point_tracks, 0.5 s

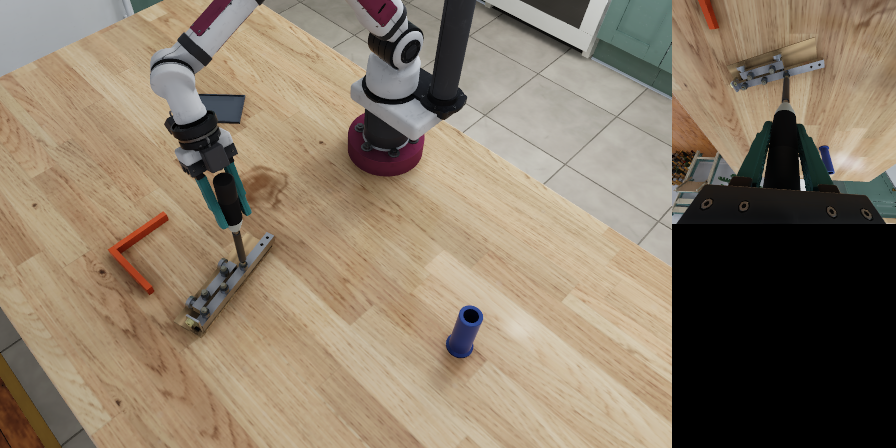R -168 -16 937, 26 80 54, 78 -50 37, 34. Camera 940, 0 -60 -80
0: (204.7, 149.6, 0.873)
1: (218.4, 221.4, 0.927)
2: (246.1, 205.4, 0.947)

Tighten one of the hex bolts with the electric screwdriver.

0: (206.0, 153.3, 0.879)
1: (223.0, 222.3, 0.936)
2: (243.5, 210.5, 0.951)
